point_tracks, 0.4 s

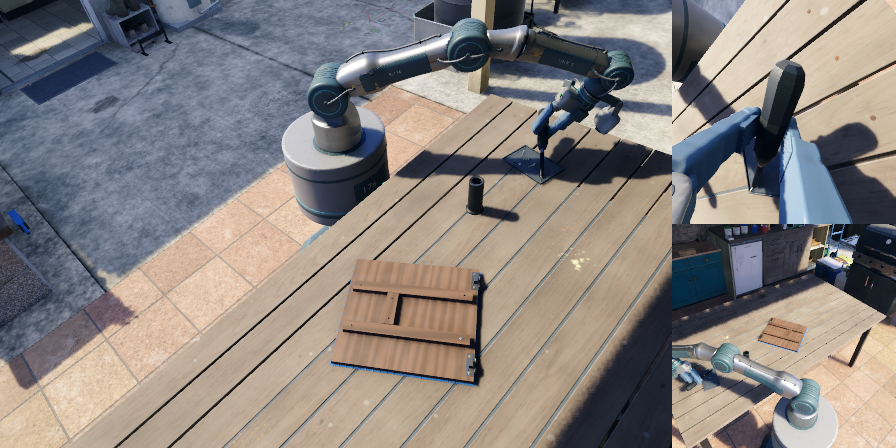R 616 -265 1453, -40 51 77, 92 27 29, 29. Base. Camera 1770, -15 -68 -72
0: (576.2, 104.3, 1.361)
1: (538.1, 129.8, 1.445)
2: (551.3, 135.2, 1.460)
base: (0.000, 0.000, 0.000)

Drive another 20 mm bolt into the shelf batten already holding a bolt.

0: (576.2, 104.8, 1.362)
1: (541.5, 131.7, 1.449)
2: (546.8, 133.9, 1.456)
